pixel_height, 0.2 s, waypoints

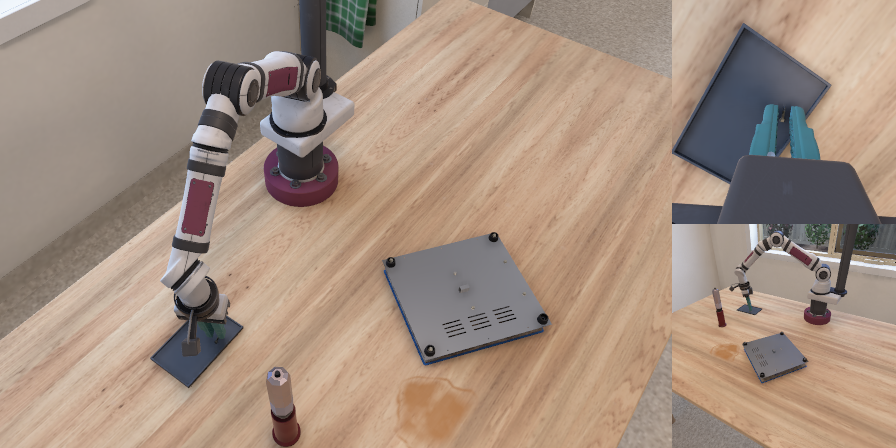R -211 955 525, 1 99 16, 99 0 -11, 10. Camera 986, 1 77 63, 100 -1 0

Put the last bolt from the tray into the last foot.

R215331031500501500500
